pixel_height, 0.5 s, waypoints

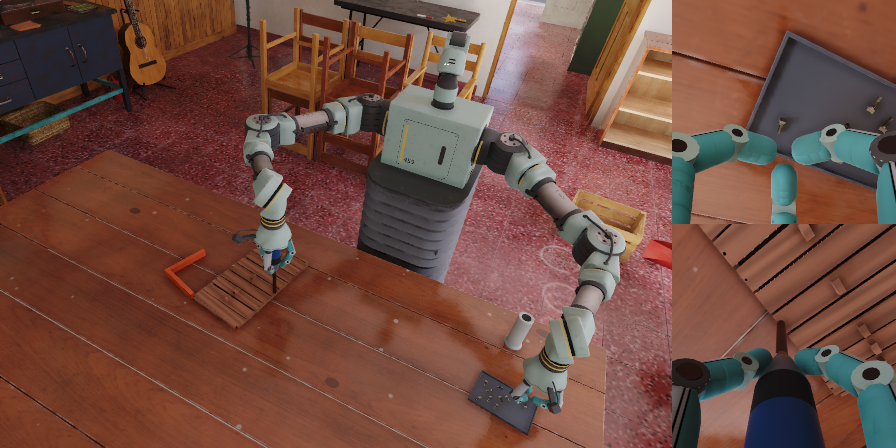R -102 871 861, -1 100 2, 20 -2 98, 22, tips 0 -18 146, 15 9 146, -19 9 146. L 537 964 556, 0 100 0, -94 0 -34, 13, tips 0 15 132, 12 -7 132, -13 -7 132. Base. Camera 997, 5 64 77, 100 -8 0

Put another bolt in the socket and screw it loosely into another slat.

R258258114470501458486t498520489i479494489m525477479 L527396033500500500499t500500500i500500500m500500500 B500500500
